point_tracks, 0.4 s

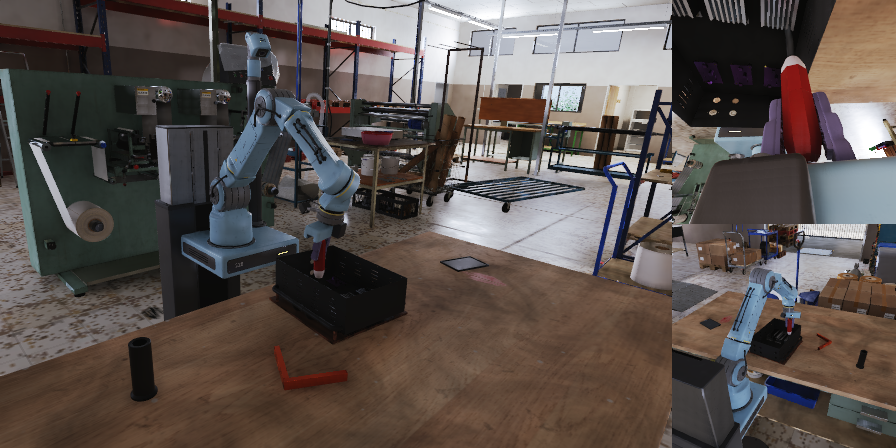R -36 71 1108, -23 90 37, -51 22 -83, 27. Base. Camera 559, 4 -96 -28
0: (331.3, 208.0, 1.064)
1: (325.7, 248.2, 1.128)
2: (316.0, 253.1, 1.089)
base: (0.000, 0.000, 0.000)

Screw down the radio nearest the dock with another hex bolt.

0: (331.1, 209.4, 1.065)
1: (323.0, 250.9, 1.118)
2: (318.8, 253.1, 1.101)
